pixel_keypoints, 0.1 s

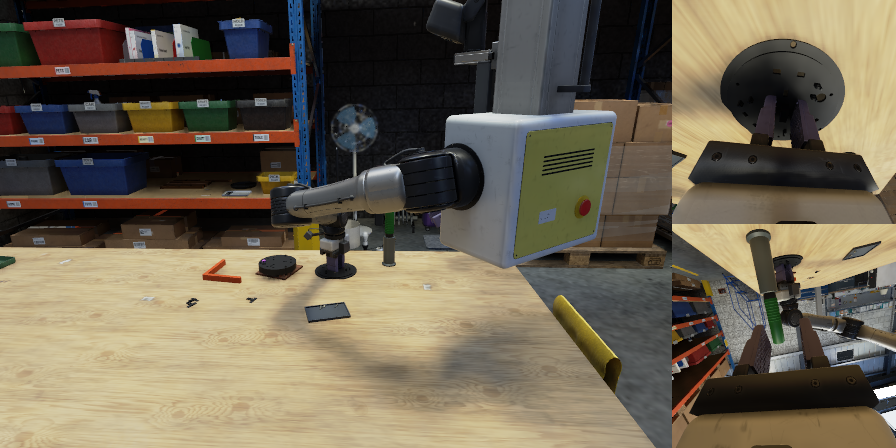R 326 -17 1388, -89 45 6, 9 31 -95, 38. L -1 139 1410, 3 95 31, 61 -26 74, 22. Base. Camera 583, -3 -95 -31

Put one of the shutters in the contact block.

R631466500 L498508499
